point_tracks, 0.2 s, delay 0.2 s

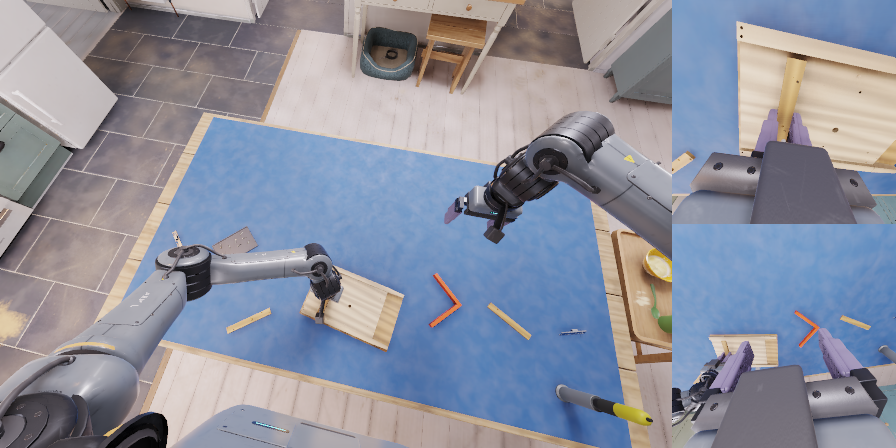R 331 -7 627, 1 36 93, 98 19 -8, 94. L -27 238 871, 1 37 93, 92 35 -15, 20. Base. Camera 932, 0 -36 -93
0: (497.4, 198.4, 0.515)
1: (445.4, 215.9, 0.632)
2: (492.3, 224.8, 0.622)
10: (325.7, 287.4, 0.760)
11: (332.5, 294.4, 0.868)
12: (321.8, 289.8, 0.874)
base: (0.000, 0.000, 0.000)

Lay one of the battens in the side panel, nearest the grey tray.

0: (497.2, 198.4, 0.515)
1: (445.2, 215.9, 0.632)
2: (492.2, 224.8, 0.623)
10: (325.9, 287.7, 0.761)
11: (329.8, 293.4, 0.871)
12: (324.4, 291.1, 0.874)
